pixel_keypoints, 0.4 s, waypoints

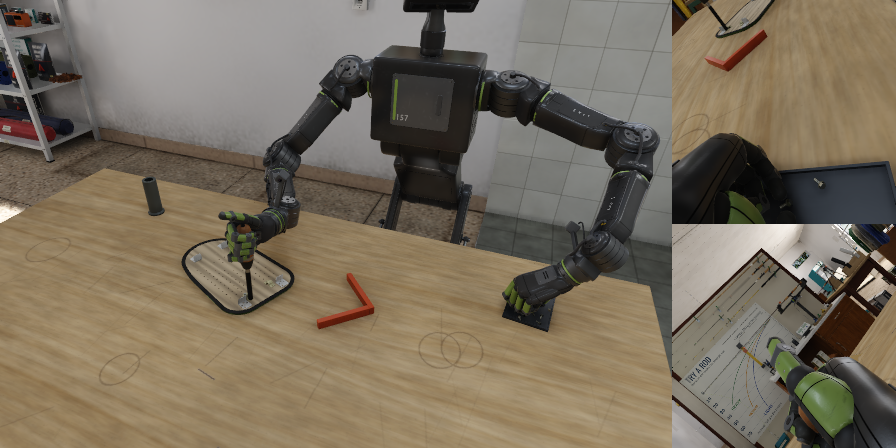R -174 48 911, 23 46 -86, -96 0 -26, 0, tips 67 94 80, 21 36 72, 5 31 63, -11 30 66, -29 44 74. L 425 189 1058, 1 75 66, 100 2 -3, 3, tips 18 -34 106, 19 -60 108, 6 -43 74, -10 -41 66, -21 -39 60. Base. Camera 728, 0 -84 -54

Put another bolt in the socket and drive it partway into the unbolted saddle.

R407493499416535500406535500t497501501i500501497m499502497r500502495l500500498 L698570502688624502680624501t500498500i500501500m500500500r500500500l501500499 B500500500
